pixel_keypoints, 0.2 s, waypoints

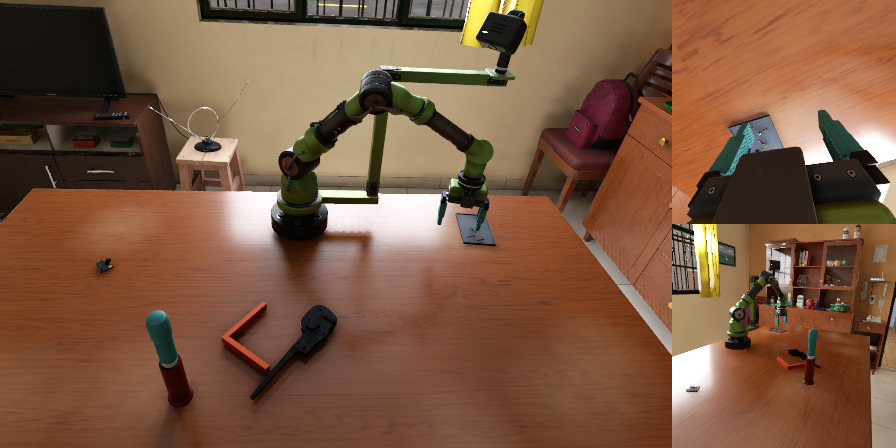R 344 -6 1200, -6 79 61, -98 -16 12, 93. Camera 797, 5 -79 -61

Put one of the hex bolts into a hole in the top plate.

R639434517649490522610486512
